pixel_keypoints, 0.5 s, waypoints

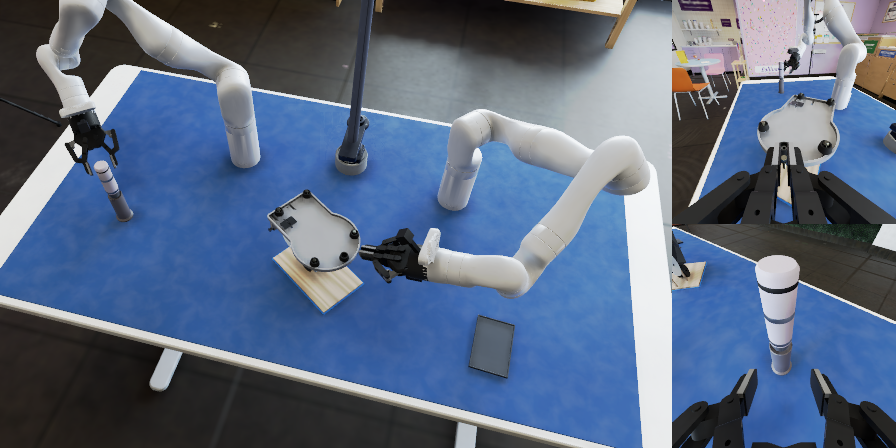R -654 -164 1542, 32 94 12, -90 34 -27, 58. L 79 66 1257, -87 -14 47, 41 -74 54, 7. Camera 1309, 2 -59 -81

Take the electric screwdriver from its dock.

R250349500280404500252417500 L563549517517531515513540518
